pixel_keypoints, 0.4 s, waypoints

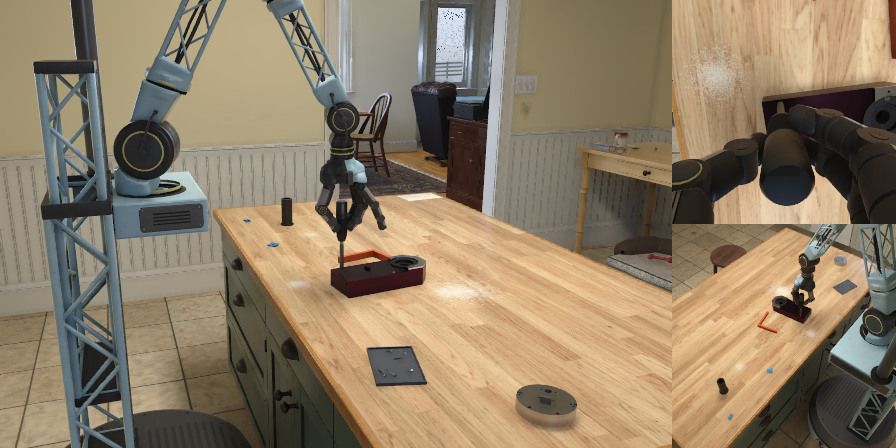R 20 -1 1624, 2 94 33, 96 -11 27, 17, tips 0 -22 175, 30 12 177, 0 18 178, -30 95 176. Camera 1362, 0 -96 -26

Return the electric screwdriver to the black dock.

R506426499503494500510493497t500519492i500487494m500481492r500500500
